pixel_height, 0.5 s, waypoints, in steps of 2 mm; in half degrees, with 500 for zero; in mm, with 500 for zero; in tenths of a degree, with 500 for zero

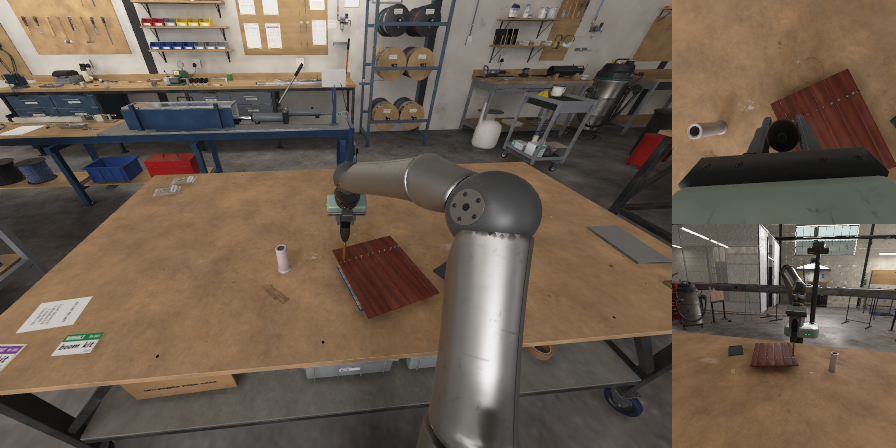R 30 479 663, -1 90 44, 100 0 2, 34. Base. Camera 1456, 0 60 80, 100 0 0

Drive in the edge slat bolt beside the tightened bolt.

R345221486500500500467 B500500500
